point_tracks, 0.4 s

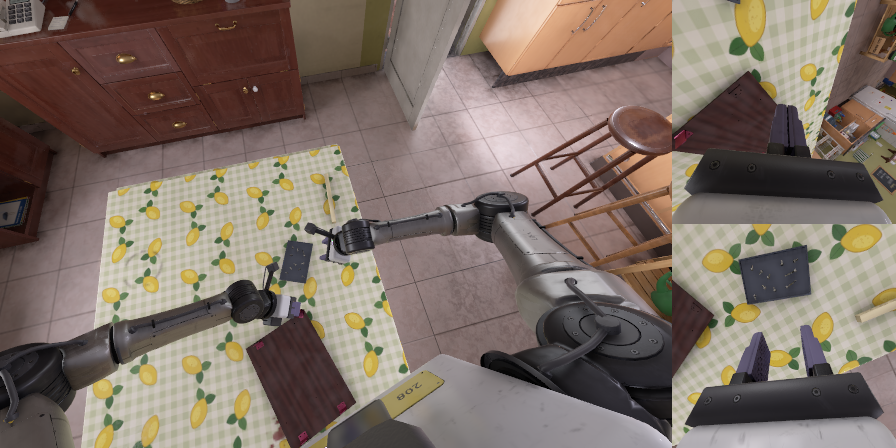R -25 81 739, -46 28 84, 12 -92 37, 40. L -117 241 684, 54 37 75, 83 -12 -54, 0. Base. Camera 872, 0 -36 -93
0: (346.3, 241.0, 0.638)
1: (325.4, 258.9, 0.728)
2: (328.0, 240.1, 0.750)
10: (261.0, 302.8, 0.593)
11: (296.3, 308.1, 0.678)
12: (291.1, 307.6, 0.689)
base: (0.000, 0.000, 0.000)

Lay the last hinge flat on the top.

0: (339.7, 225.0, 0.671)
1: (323.4, 239.9, 0.773)
2: (333.6, 223.9, 0.793)
10: (272.9, 303.9, 0.601)
11: (295.7, 315.6, 0.693)
12: (290.3, 312.4, 0.703)
